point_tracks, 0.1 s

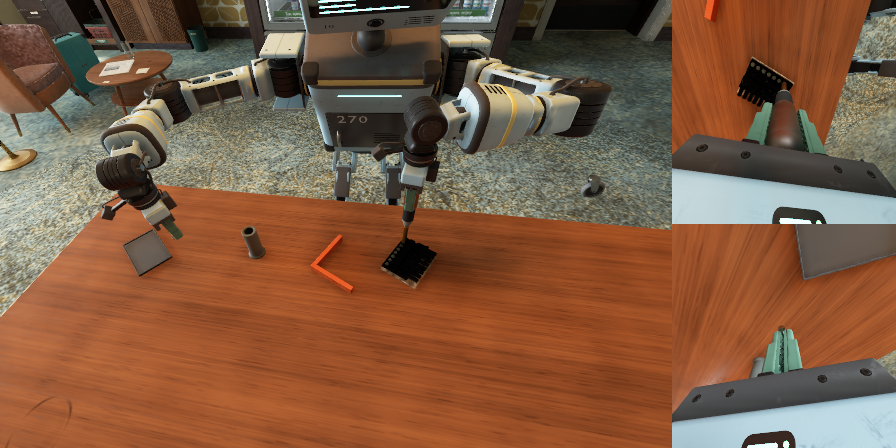R -419 24 826, 18 65 74, -63 -50 59, 3. L 179 -57 751, 5 66 75, 34 -71 61, 34. Base. Camera 717, -5 -67 -74
0: (147.0, 200.0, 0.737)
1: (177.0, 234.3, 0.819)
2: (174.1, 229.8, 0.832)
10: (417.3, 157.9, 0.662)
11: (412.0, 191.6, 0.768)
12: (407.7, 206.7, 0.735)
base: (0.000, 0.000, 0.000)

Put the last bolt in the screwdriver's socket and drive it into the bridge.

0: (158.6, 196.5, 0.720)
1: (192.8, 229.5, 0.802)
2: (188.7, 227.1, 0.813)
10: (417.1, 159.8, 0.665)
11: (410.6, 197.6, 0.761)
12: (409.0, 203.2, 0.749)
